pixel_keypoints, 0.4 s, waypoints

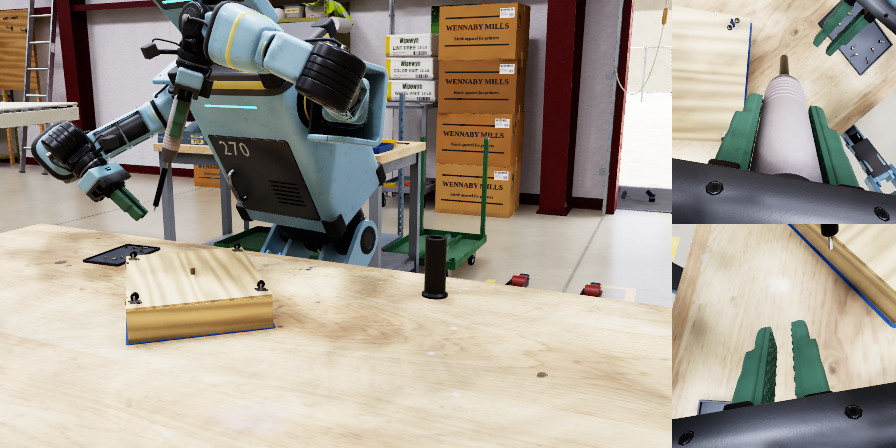R -414 -24 1415, 72 70 5, -17 24 -96, 14. L -312 -184 1318, -31 92 24, -19 -30 93, 34. Base. Camera 1168, -1 -97 -22

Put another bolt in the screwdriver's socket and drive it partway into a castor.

R265422513293497517286501522 L324278391314379379317382402 B500500500
